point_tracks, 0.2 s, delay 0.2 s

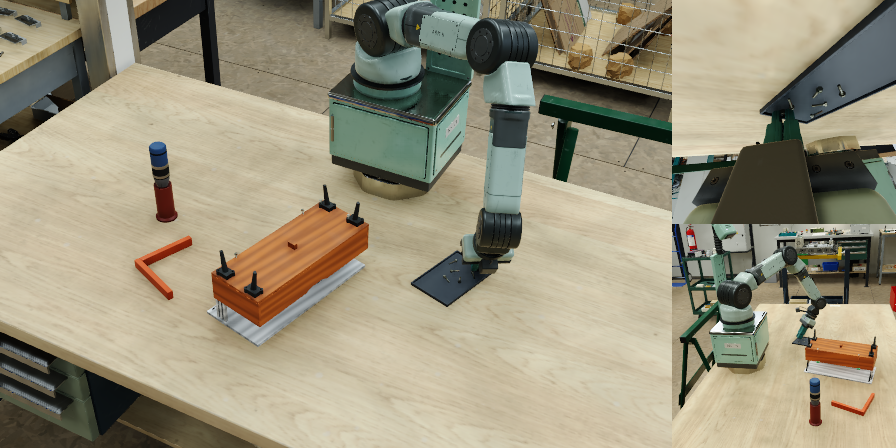R 292 80 1907, -2 32 95, -100 3 -3, 6. Camera 1239, 0 -80 -61
0: (488.0, 244.4, 1.794)
1: (483.8, 261.8, 1.908)
2: (471.1, 262.2, 1.907)

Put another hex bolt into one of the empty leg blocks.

0: (488.0, 239.5, 1.785)
1: (482.4, 257.5, 1.898)
2: (472.7, 257.7, 1.898)
